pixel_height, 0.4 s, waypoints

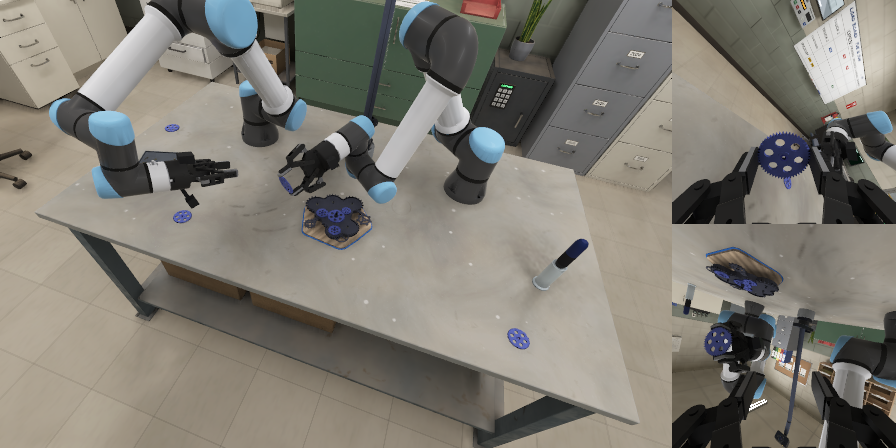R -259 593 706, 84 20 50, -54 25 80, 60. L -79 592 672, -71 22 -67, -49 -83 25, 55. Camera 796, 6 75 66, 100 -7 0

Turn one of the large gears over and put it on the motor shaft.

R206151167477530532500 L302196173490511445493
